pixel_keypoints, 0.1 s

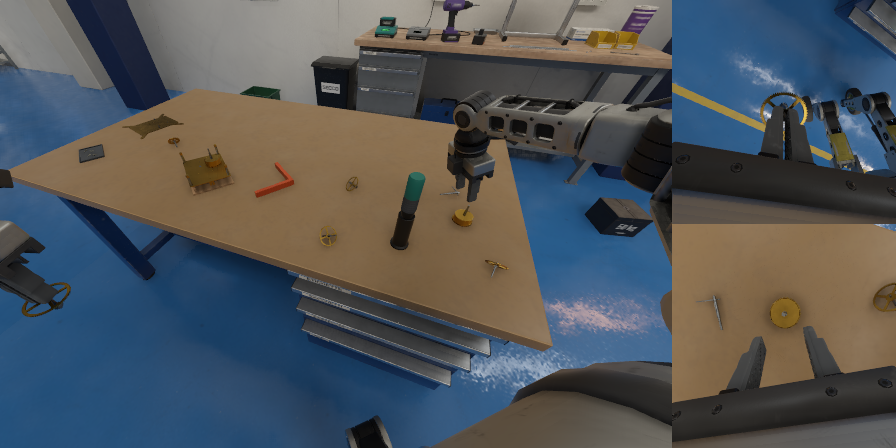R 331 -86 641, 28 64 71, 17 69 -70, 44. L -410 95 346, 1 71 71, 100 4 -5, 4. Base. Head -20 45. Camera 508, 0 -71 -71

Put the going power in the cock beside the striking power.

R627405532617450527631472529 L122514500210603501196601500 E500500
